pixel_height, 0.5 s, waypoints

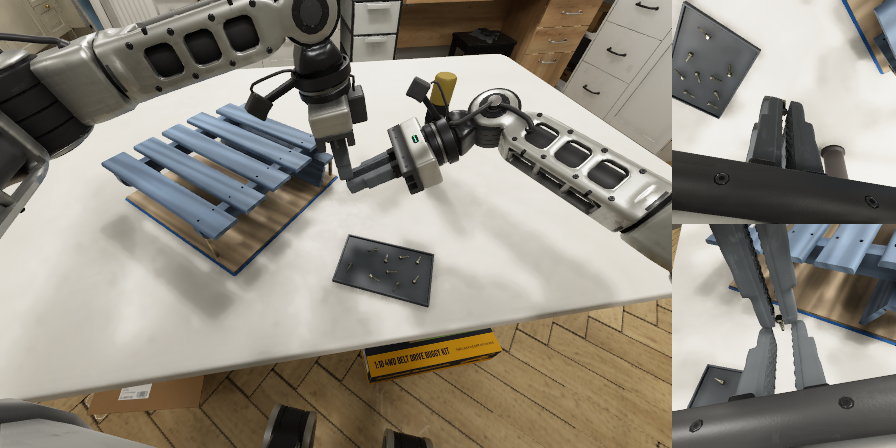R 30 299 354, -88 47 -5, -6 0 100, 15. L 13 275 353, 21 98 0, -7 1 100, 5. Base. Head 11 49. Camera 397, 0 75 66, 100 0 0

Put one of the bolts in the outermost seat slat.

R371183096501495491493 L327162139500500500495 B500500500
